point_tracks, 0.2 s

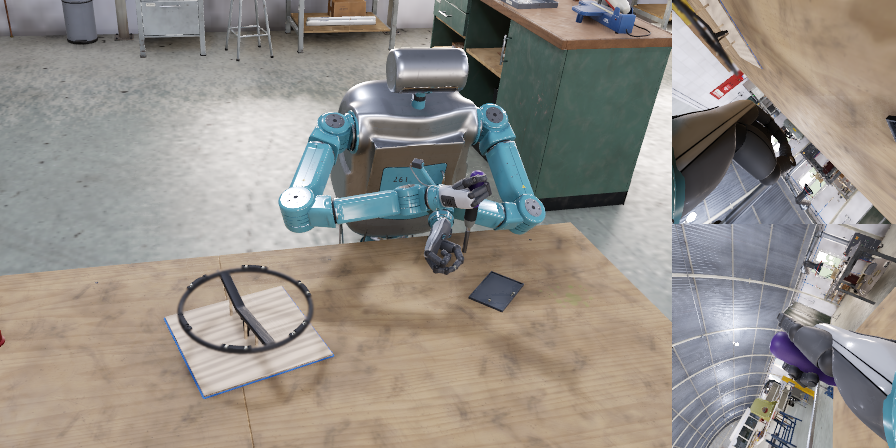R 377 -103 1625, 91 -42 0, 22 49 -84, 0, tips 67 95 78, 21 30 76, 5 28 63. L 301 114 1718, 57 62 -54, 82 -43 37, 0, tips 18 -41 105, 19 -54 107, 6 -45 63. Base. Camera 1093, 5 -85 -52
0: (449.3, 200.5, 1.625)
1: (493.9, 177.1, 1.634)
2: (497.5, 180.8, 1.617)
3: (0.067, 0.095, 0.078)
4: (0.021, 0.030, 0.076)
5: (0.005, 0.028, 0.063)
10: (425.4, 238.2, 1.783)
11: (459.3, 267.0, 1.722)
12: (453.2, 270.6, 1.714)
13: (0.018, -0.041, 0.105)
14: (0.019, -0.054, 0.107)
15: (0.006, -0.045, 0.063)
base: (0.000, 0.000, 0.000)

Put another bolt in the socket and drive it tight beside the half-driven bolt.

0: (449.2, 200.1, 1.625)
1: (493.9, 176.9, 1.634)
2: (497.5, 180.5, 1.617)
3: (0.064, 0.095, 0.080)
4: (0.022, 0.031, 0.066)
5: (0.006, 0.033, 0.057)
10: (418.3, 241.6, 1.782)
11: (455.7, 264.5, 1.716)
12: (450.0, 268.4, 1.707)
13: (0.018, -0.044, 0.104)
14: (0.019, -0.050, 0.105)
